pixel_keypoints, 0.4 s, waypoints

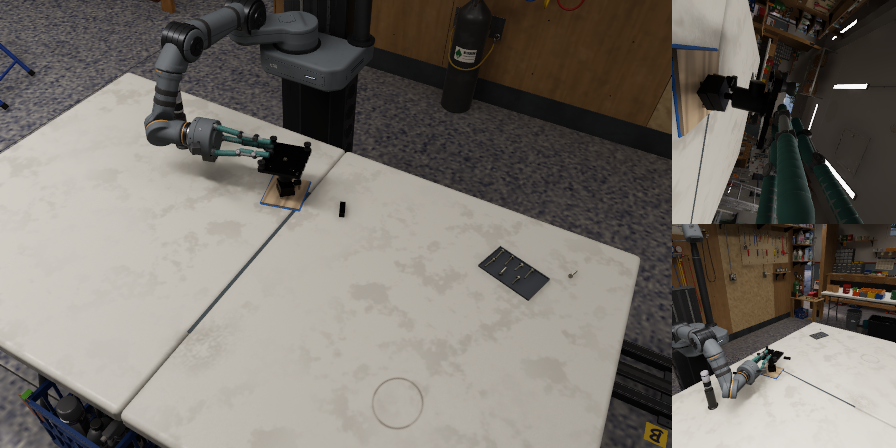R -183 -200 1533, 98 18 -12, 21 -95 24, 23. Base. Camera 1098, 4 -71 -71

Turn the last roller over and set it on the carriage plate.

R387377502429393504431383501 B500500500
